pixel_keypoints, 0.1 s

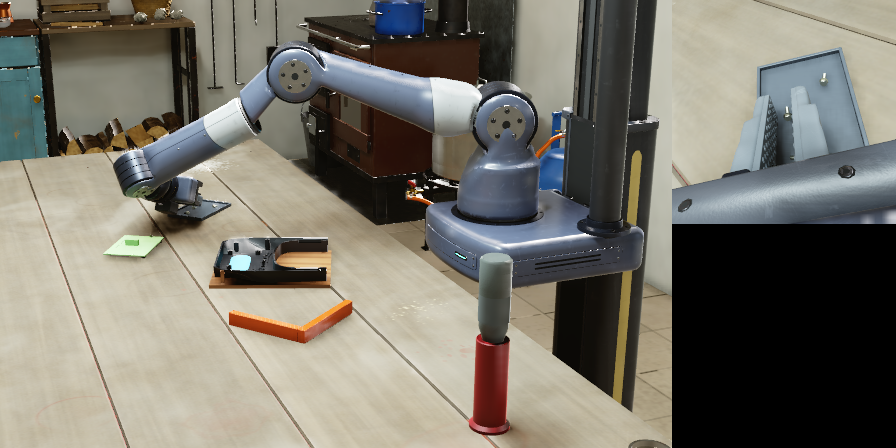R -284 -48 2071, 31 18 93, 94 10 -33, 14. Base. Camera 604, -1 -95 -30

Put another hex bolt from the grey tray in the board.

R329446502349464502365466502
